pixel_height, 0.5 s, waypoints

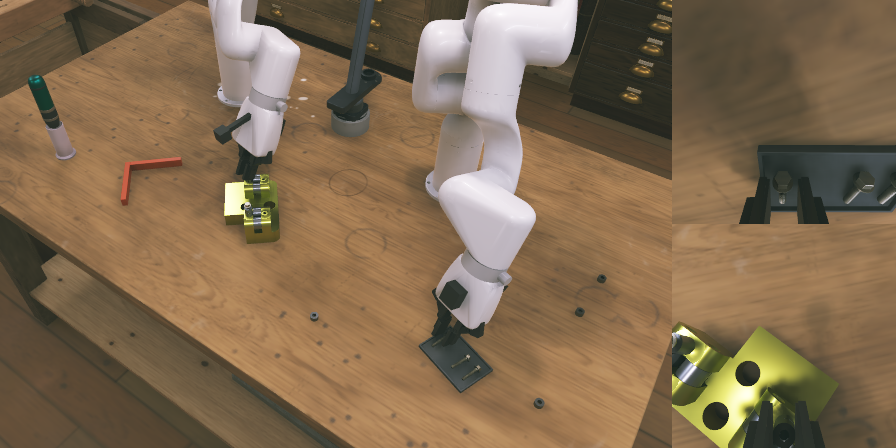R -187 846 984, -32 91 -28, -67 -1 74, 15. L 209 910 609, -28 94 -19, 57 0 -82, 19. Camera 947, 0 72 69, 100 -1 0

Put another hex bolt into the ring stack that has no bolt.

R247166101500500500493 L447328037500500500487
